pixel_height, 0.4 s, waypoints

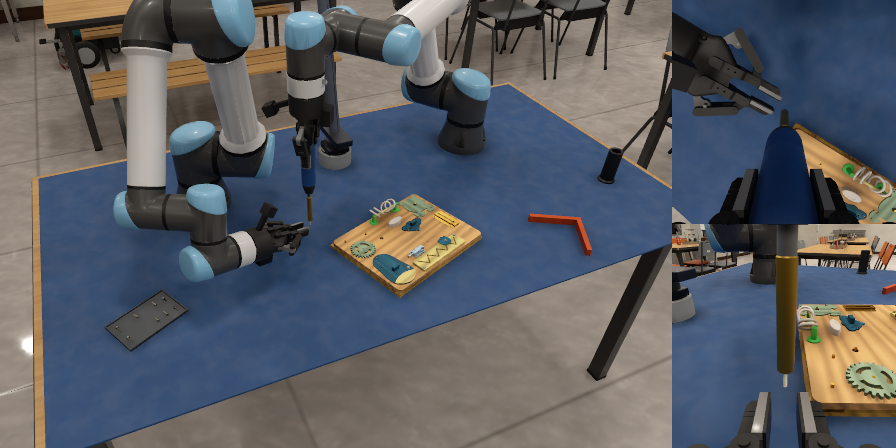R -86 842 1019, 71 22 67, 69 0 -73, 16. L -56 644 1042, 0 100 1, 25 -1 97, 32. Camera 925, 0 63 78, 100 -1 0

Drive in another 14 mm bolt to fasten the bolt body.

R287233089500500500500 L307151287500500500468
